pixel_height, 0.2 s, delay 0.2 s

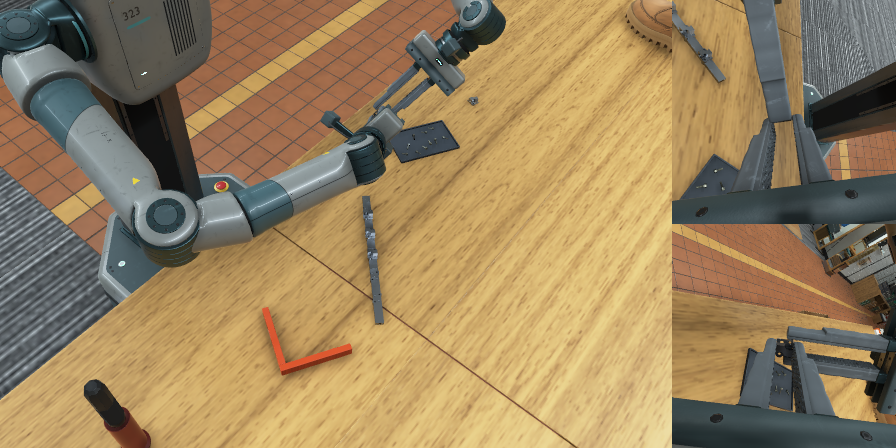R 94 872 955, 18 43 89, 69 -70 20, 19. L 107 872 980, -69 70 -19, -70 -57 43, 21. Base. Camera 1020, 0 79 61, 100 0 0

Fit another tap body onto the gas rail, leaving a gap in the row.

R379116148500500500481 L383108147500501500513 B500500500
